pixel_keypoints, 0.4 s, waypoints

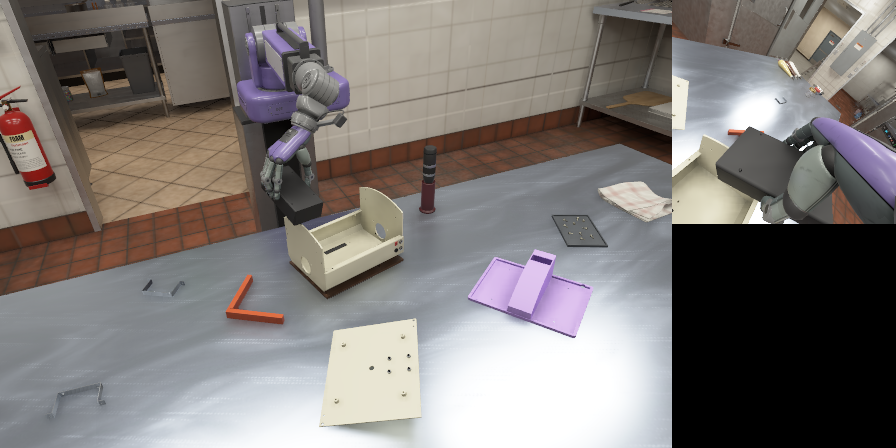R -100 -81 1043, 7 88 47, -80 33 -50, 71, tips 14 7 122, 21 92 122, 4 92 123, -12 92 119, -28 95 102. Base. Camera 711, -6 -84 -53

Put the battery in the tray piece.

R464373521487443507459457515t501527496i500489501m500493500r500495500l500499501
